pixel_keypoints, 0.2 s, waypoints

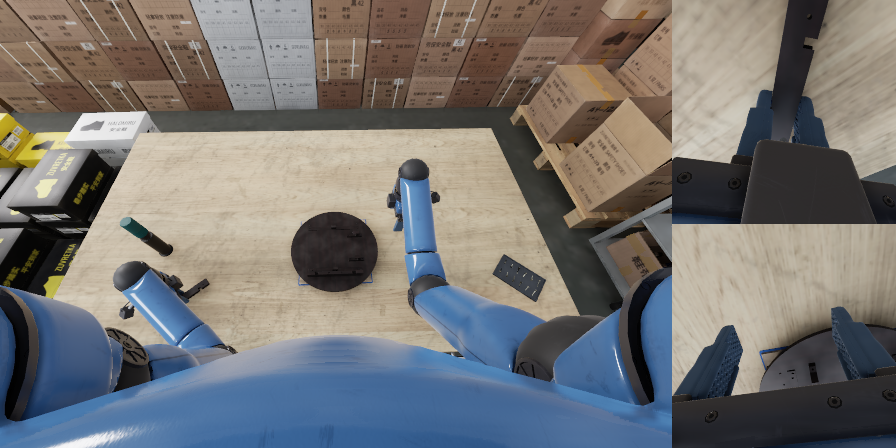R 205 -24 874, 0 50 87, 2 87 -50, 80. L -496 238 818, -1 49 87, 66 66 -37, 22. Base. Camera 856, 0 -50 -87

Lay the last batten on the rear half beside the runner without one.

R567457500 L320589474345609482342602472 B500500500
